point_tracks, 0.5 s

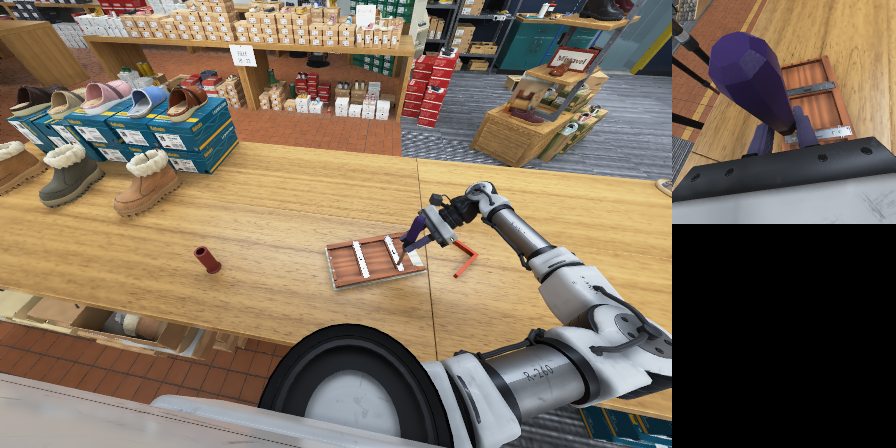R 208 57 655, -74 56 37, -24 -74 62, 27. Base. Head 9 50. Camera 694, 0 -64 -77
0: (443.9, 219.4, 0.610)
1: (409.7, 249.1, 0.640)
2: (402.5, 236.2, 0.669)
base: (0.000, 0.000, 0.000)
head: (0.156, 0.871)

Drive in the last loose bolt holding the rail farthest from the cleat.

0: (443.9, 219.4, 0.610)
1: (407.6, 245.3, 0.649)
2: (404.5, 239.9, 0.661)
